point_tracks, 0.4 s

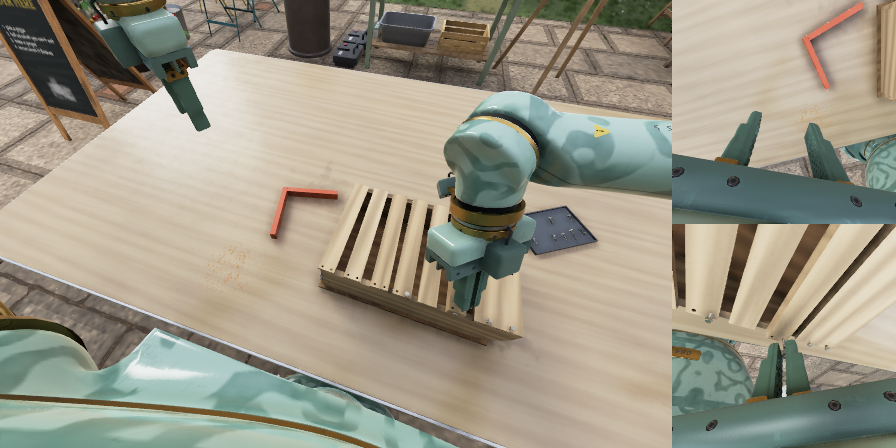R 182 103 339, 14 85 50, 94 -27 20, 6. L -215 -167 363, 0 55 83, 67 62 -41, 49. Base. Head 18 57. Camera 459, 0 -55 -84
0: (480.2, 223.2, 0.279)
1: (458.2, 299.8, 0.337)
2: (473.8, 293.7, 0.342)
10: (135.0, 6.9, 0.263)
11: (200.5, 121.4, 0.349)
12: (180.8, 101.4, 0.377)
base: (0.000, 0.000, 0.000)
head: (0.313, 0.993)

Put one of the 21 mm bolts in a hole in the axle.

0: (479.6, 225.3, 0.279)
1: (458.6, 301.0, 0.338)
2: (472.5, 295.6, 0.342)
10: (134.9, 6.9, 0.263)
11: (200.4, 121.4, 0.349)
12: (180.8, 101.4, 0.377)
